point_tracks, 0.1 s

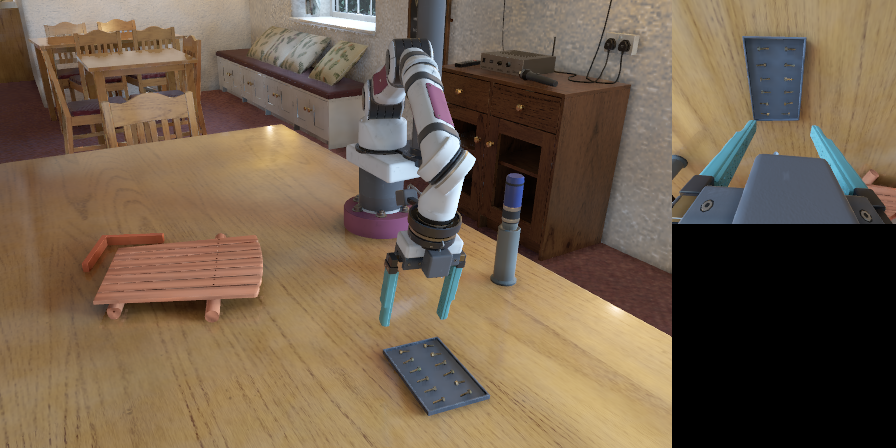R 115 131 849, -9 83 54, -96 7 -26, 80. Camera 550, -1 -91 -41
0: (427.6, 245.8, 0.784)
1: (444.5, 308.6, 0.862)
2: (381.3, 316.1, 0.836)

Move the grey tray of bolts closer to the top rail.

0: (445.9, 250.1, 0.775)
1: (460.9, 311.9, 0.856)
2: (399.4, 323.1, 0.824)
